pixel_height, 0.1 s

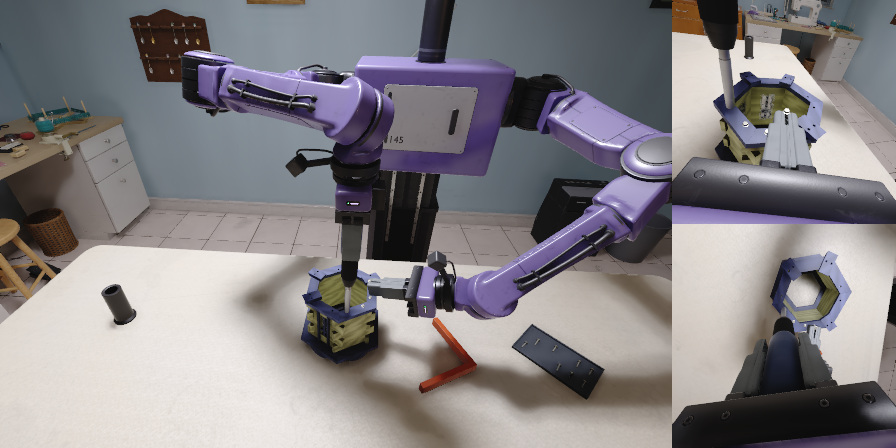R 29 322 419, 0 100 1, 8 -1 100, 35. L 84 471 472, -90 26 35, 36 0 93, 2. Base. Camera 620, 1 56 83, 100 -1 0

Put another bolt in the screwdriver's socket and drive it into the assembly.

R350247293500500500490 L374287148500500500501 B500500500
